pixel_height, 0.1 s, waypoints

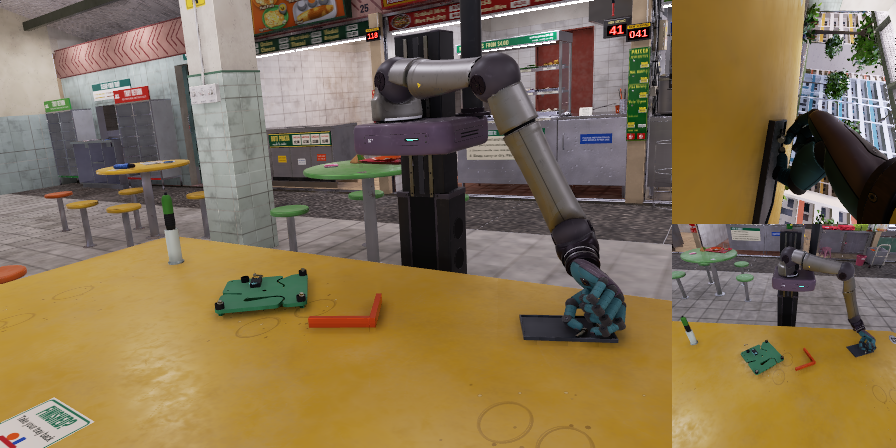R 387 414 833, -65 58 -49, 55 -9 -83, 7, tips 17 31 106, 18 62 108, 6 44 74, -10 40 66, -21 39 59. Base. Camera 421, -2 22 98, 100 8 0

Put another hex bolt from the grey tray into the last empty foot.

R581333006500500500496t501504500i501495500m500500500l500500500 B500499500
